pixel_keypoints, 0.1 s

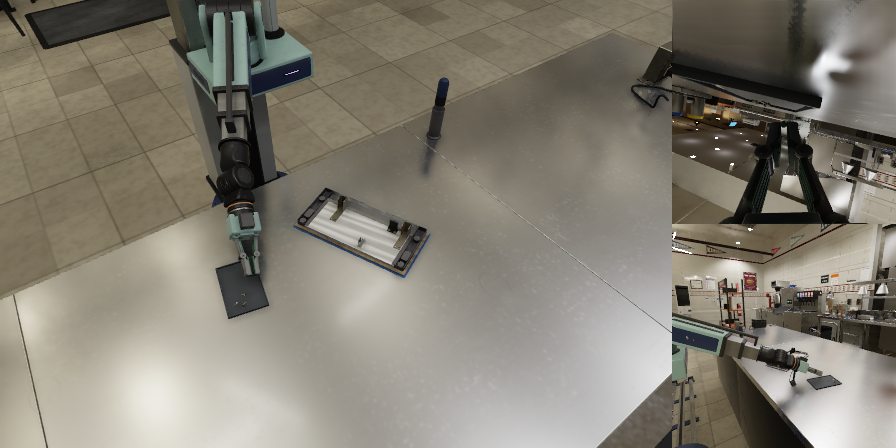R -199 107 1044, 23 94 -27, 90 -10 43, 6. Base. Camera 1647, -1 -67 -74

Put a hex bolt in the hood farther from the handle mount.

R411484499418556502430553514
